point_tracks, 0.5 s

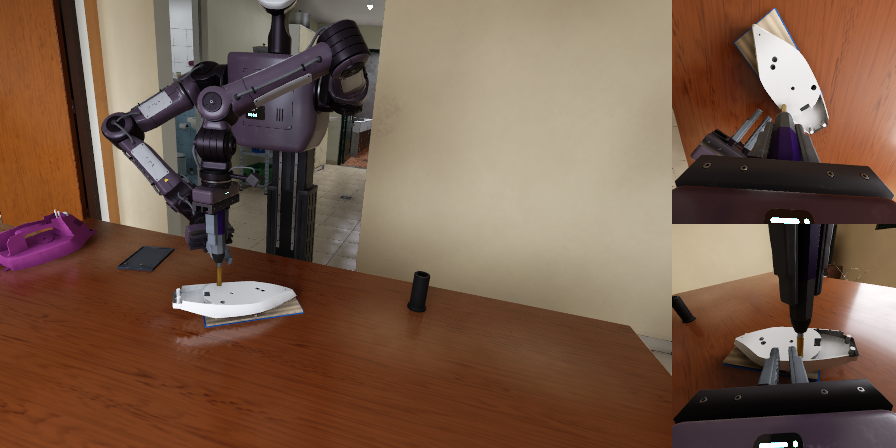R -275 86 918, 55 61 -57, -78 13 -61, 13. L -267 29 849, -8 94 33, -28 29 -92, 29. Base. Camera 493, 8 -94 -32
0: (205.6, 227.9, 0.987)
1: (229.1, 257.0, 0.928)
2: (216.2, 259.5, 0.908)
10: (215.8, 184.2, 0.810)
11: (210.6, 239.5, 0.827)
12: (222.9, 232.5, 0.872)
base: (0.000, 0.000, 0.000)

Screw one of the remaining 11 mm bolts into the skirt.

0: (163.6, 236.0, 0.885)
1: (193.1, 271.0, 0.846)
2: (178.1, 275.1, 0.822)
10: (215.8, 184.5, 0.811)
11: (214.0, 237.6, 0.840)
12: (219.1, 234.8, 0.859)
